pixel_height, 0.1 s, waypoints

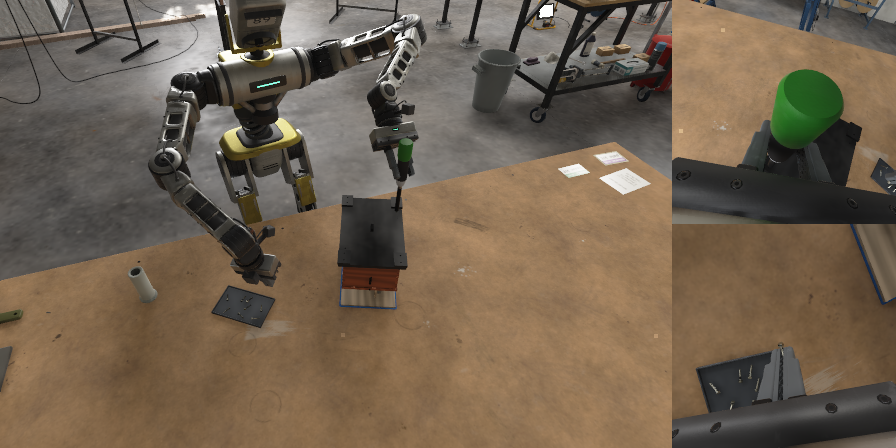R -179 882 665, 20 96 19, 94 -14 -30, 2. L 172 633 820, 25 61 -75, -95 0 -32, 29. Base. Camera 960, 0 71 71, 100 0 0

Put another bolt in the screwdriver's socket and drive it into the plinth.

R275273091514507489501 L402173323500500501471 B500500500
